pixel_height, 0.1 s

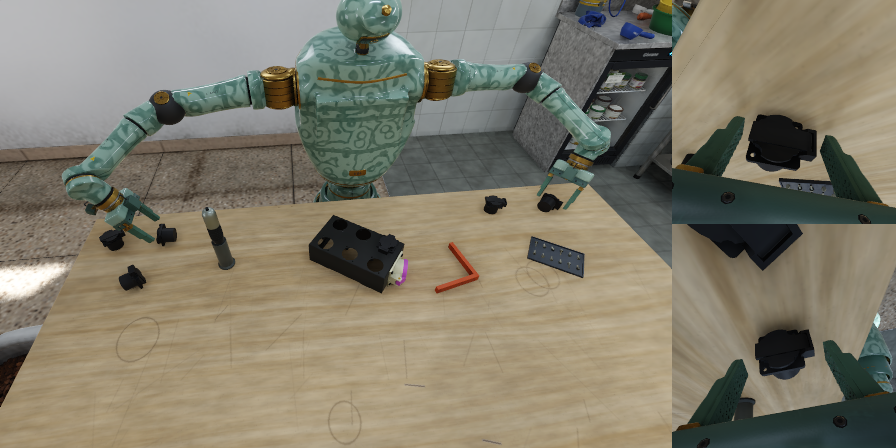R -541 740 694, 46 88 9, -18 0 98, 78. L 734 766 856, -34 89 -31, 68 0 -74, 78. Base. Camera 797, 0 72 69, 100 -1 0

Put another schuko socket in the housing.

L552199031500500500460 B500500500
